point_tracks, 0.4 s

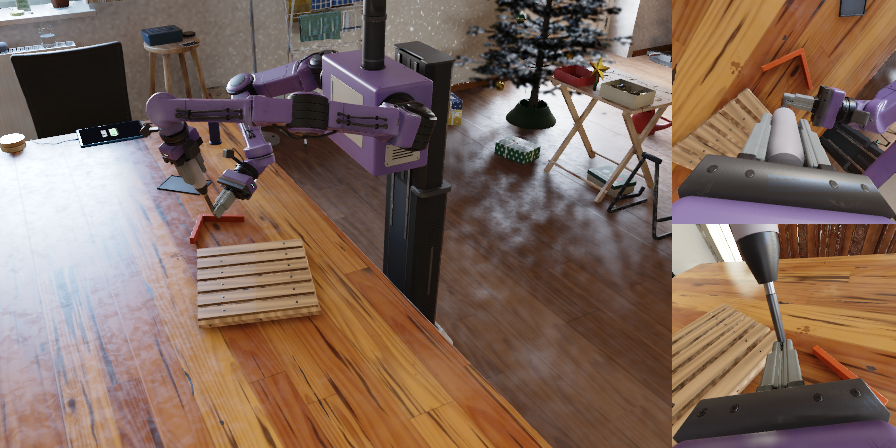R -322 -36 1775, -51 76 -40, -82 -29 49, 2. L -359 -128 1660, 18 65 74, 53 -70 48, 37. Base. Camera 987, 0 -86 -52
0: (241.1, 177.2, 1.823)
1: (219.2, 210.8, 1.769)
2: (213.2, 208.5, 1.780)
10: (176.5, 137.2, 1.571)
11: (200.5, 165.1, 1.673)
12: (186.3, 179.9, 1.646)
base: (0.000, 0.000, 0.000)

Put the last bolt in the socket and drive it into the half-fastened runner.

0: (240.3, 176.8, 1.820)
1: (217.8, 209.9, 1.765)
2: (212.4, 207.9, 1.775)
10: (177.0, 138.0, 1.573)
11: (199.9, 167.0, 1.674)
12: (188.1, 179.3, 1.651)
